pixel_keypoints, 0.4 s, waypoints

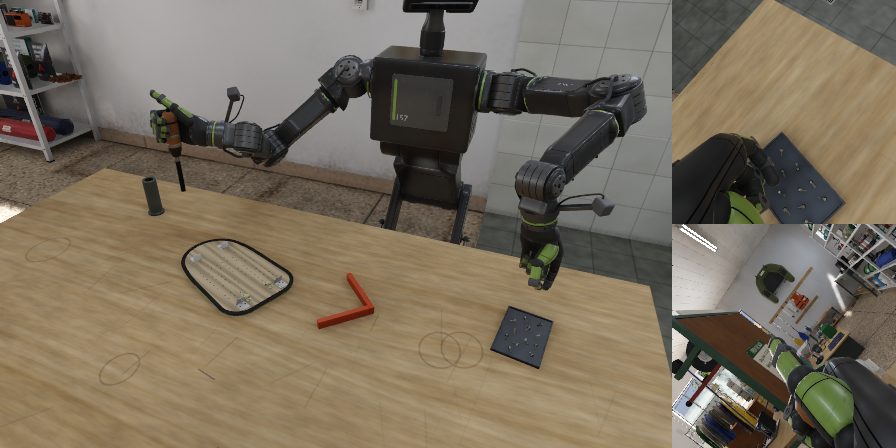R -420 -217 1026, -78 25 -57, -61 -51 61, 0, tips 66 95 80, 21 43 79, 5 37 74, -11 39 75, -30 52 78. L 391 130 892, -21 98 3, -61 -11 -78, 26, tips 16 -19 107, 16 -75 108, 6 -44 74, -10 -40 66, -21 -39 59. Base. Camera 728, 0 -84 -54

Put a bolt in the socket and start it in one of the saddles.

R361342500311355500308349500t499500501i500499496m500501496r500501498l501500499 L716556461683640505706645480t500500500i499500500m500500500r500500500l500500500 B500500500
